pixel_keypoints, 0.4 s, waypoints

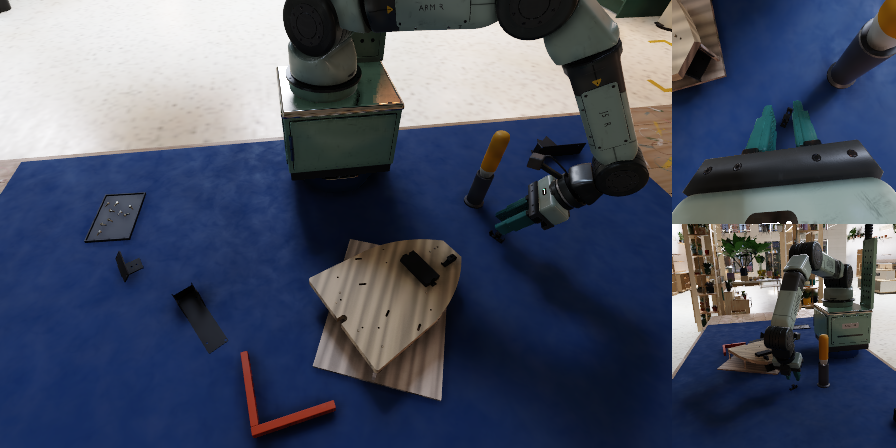R 367 -4 779, -54 41 74, 32 -71 63, 26. Camera 633, 2 -66 -75

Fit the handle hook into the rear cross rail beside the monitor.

R708459479663508507672493494
